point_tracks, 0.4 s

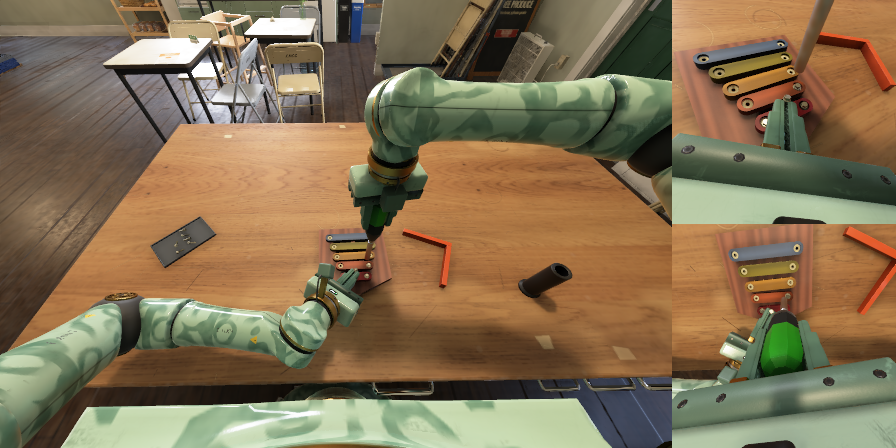R 78 -7 432, -1 61 79, 98 -14 12, 34. L 40 124 539, 49 -28 83, 83 45 -34, 3. Base. Camera 544, 0 -60 -80
0: (387.9, 169.9, 0.336)
1: (361.8, 221.5, 0.428)
2: (388.8, 217.6, 0.435)
10: (325.6, 303.3, 0.440)
11: (355.7, 277.1, 0.535)
12: (347.7, 272.2, 0.543)
base: (0.000, 0.000, 0.000)

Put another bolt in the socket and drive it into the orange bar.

0: (355.2, 130.1, 0.348)
1: (340.0, 192.3, 0.430)
2: (350.0, 191.9, 0.434)
10: (315.3, 302.3, 0.419)
11: (347.9, 275.4, 0.515)
12: (340.7, 270.9, 0.522)
